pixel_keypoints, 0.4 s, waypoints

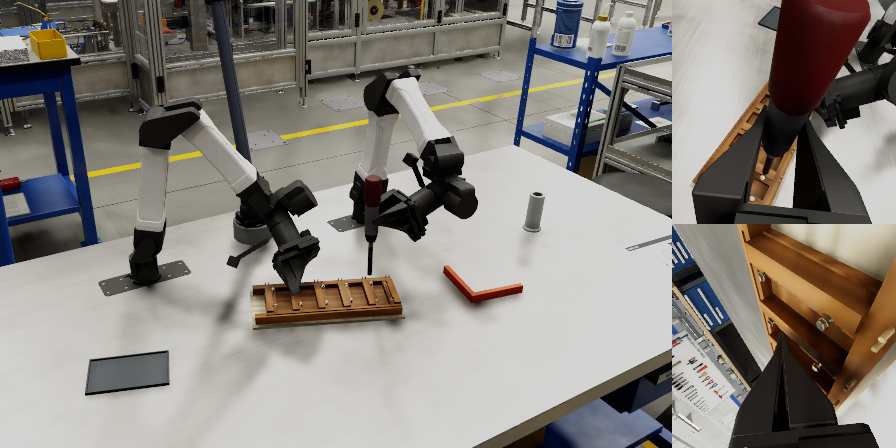R -92 141 1477, 46 83 -31, -22 44 87, 0. L 77 -16 1452, -82 52 -22, -48 -42 77, 29. Camera 873, 2 -88 -48

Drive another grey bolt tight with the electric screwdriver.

R432526500 L580444500530481497540493503
